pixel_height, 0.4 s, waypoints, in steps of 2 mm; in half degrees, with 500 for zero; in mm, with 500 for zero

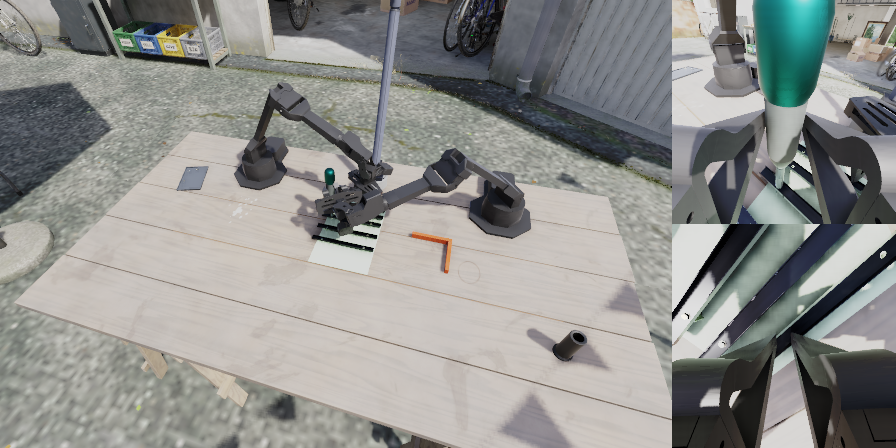R 73 891 927, 0 100 0, -55 0 84, 13. L -43 778 885, -33 26 91, 94 0 34, 29. Camera 1683, -2 73 68, 100 3 0

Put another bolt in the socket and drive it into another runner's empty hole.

R362203396500500500499 L329188451500500500490
